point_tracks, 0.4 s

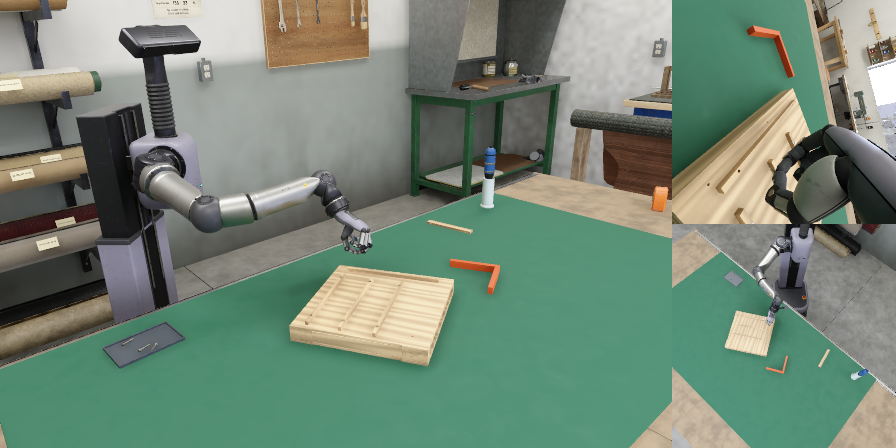R 51 79 1333, -6 99 8, 93 8 -35, 0, tips 14 34 90, 16 45 91, 6 36 58, -8 35 52. Base. Camera 654, -4 -93 -37
0: (358.1, 206.8, 1.324)
1: (351.4, 253.6, 1.337)
2: (358.8, 254.4, 1.330)
3: (0.014, 0.034, 0.090)
4: (0.016, 0.045, 0.091)
5: (0.006, 0.036, 0.058)
6: (-0.008, 0.035, 0.052)
base: (0.000, 0.000, 0.000)

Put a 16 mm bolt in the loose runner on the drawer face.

0: (357.8, 207.2, 1.322)
1: (351.1, 254.1, 1.335)
2: (358.5, 254.9, 1.328)
3: (0.015, 0.035, 0.089)
4: (0.016, 0.043, 0.090)
